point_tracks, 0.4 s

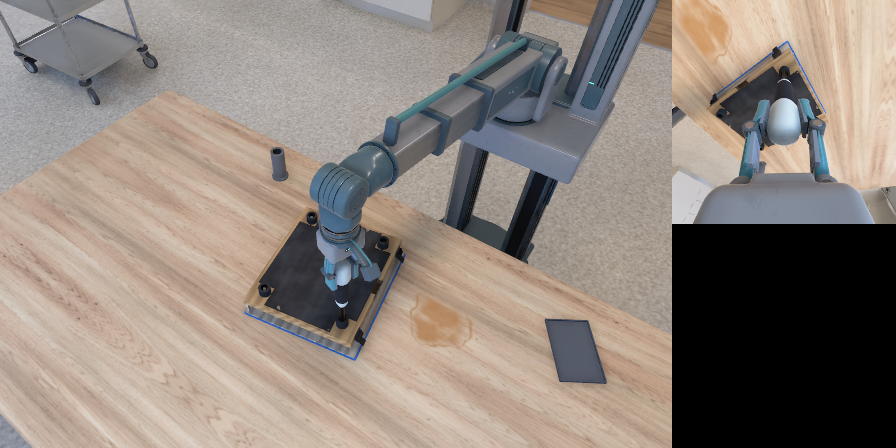R 11 97 959, 2 65 76, -83 44 -35, 36. Base. Camera 1032, -2 -65 -76
0: (339.7, 233.9, 0.868)
1: (352.8, 267.3, 0.969)
2: (328.6, 281.3, 0.949)
base: (0.000, 0.000, 0.000)

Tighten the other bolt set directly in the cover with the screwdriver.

0: (339.6, 233.3, 0.867)
1: (345.2, 271.3, 0.961)
2: (336.5, 276.3, 0.954)
